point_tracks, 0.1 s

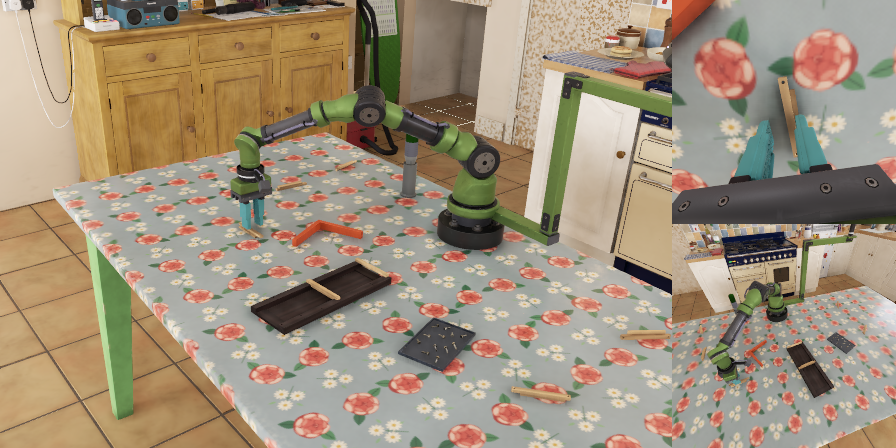R -216 -6 1821, -2 90 44, -77 27 -58, 27. Camera 814, 2 -90 -43
0: (249.9, 177.6, 1.769)
1: (259.2, 218.2, 1.835)
2: (243.8, 223.0, 1.807)

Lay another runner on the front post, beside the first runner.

0: (246.8, 178.6, 1.762)
1: (256.2, 219.3, 1.829)
2: (240.8, 224.1, 1.801)
